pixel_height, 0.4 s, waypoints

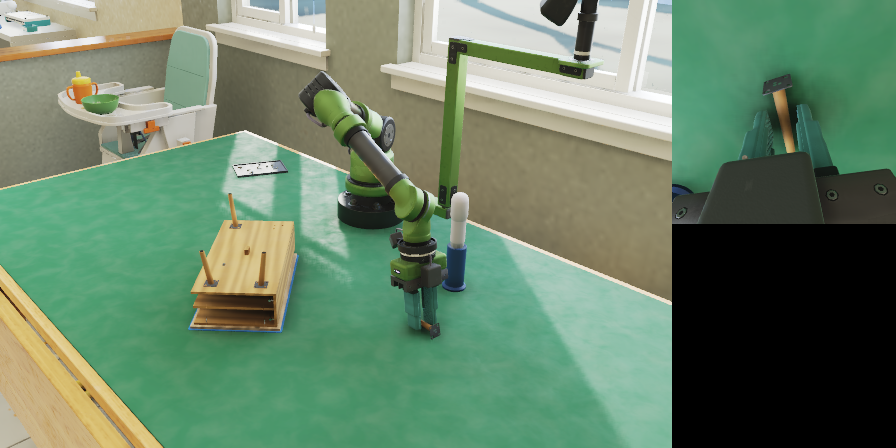R 160 700 1082, 9 98 -15, -85 0 -53, 26. Camera 717, 0 42 91, 100 0 0

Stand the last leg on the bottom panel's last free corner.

R421318017500500500474
